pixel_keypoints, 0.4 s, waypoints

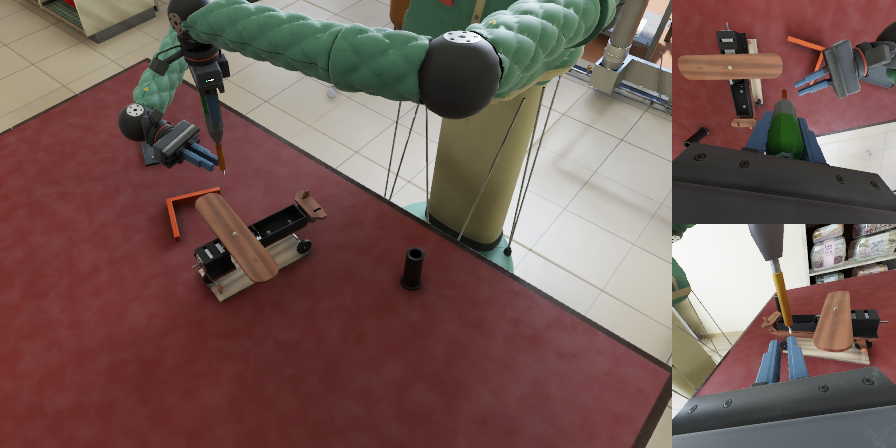R -282 -139 1332, 86 47 -19, -48 65 -59, 12. L -250 -229 1188, 1 68 74, -36 -69 63, 33. Camera 1057, 0 -67 -74

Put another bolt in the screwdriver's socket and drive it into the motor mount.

R314341519358385544349397544 L350297446365366449359385453
